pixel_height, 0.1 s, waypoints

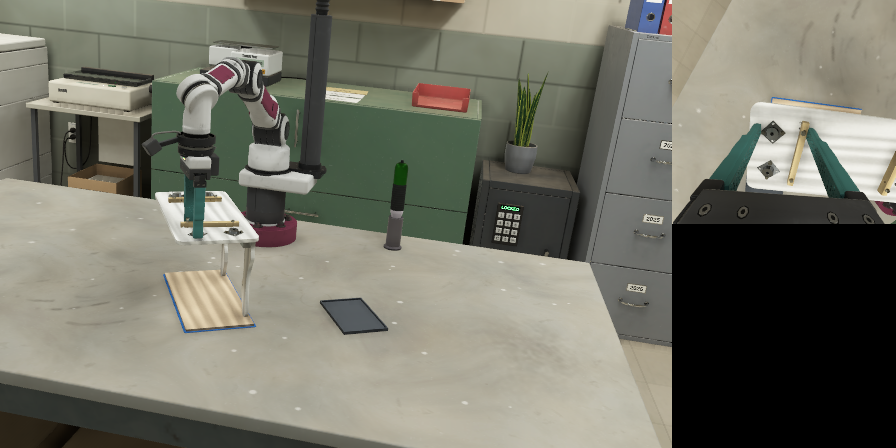R -227 464 1304, 0 100 0, -39 0 92, 66. Camera 669, 3 32 95, 100 -9 0

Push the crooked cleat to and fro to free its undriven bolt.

R192224205501499500496
